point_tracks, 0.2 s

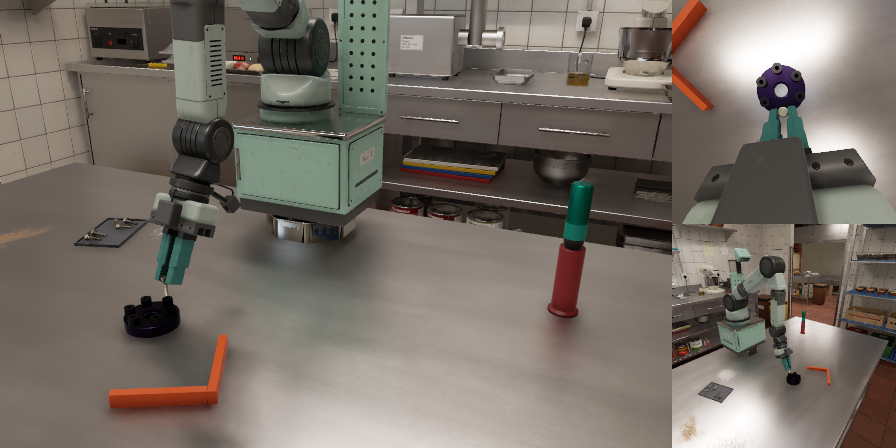R -263 81 936, -24 97 0, -85 -21 47, 13. Camera 480, 0 -93 -36
0: (186.9, 200.4, 0.936)
1: (176.4, 276.7, 0.929)
2: (161.1, 271.3, 0.944)

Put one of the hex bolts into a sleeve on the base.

0: (187.3, 202.1, 0.937)
1: (173.7, 277.3, 0.933)
2: (164.5, 274.0, 0.942)
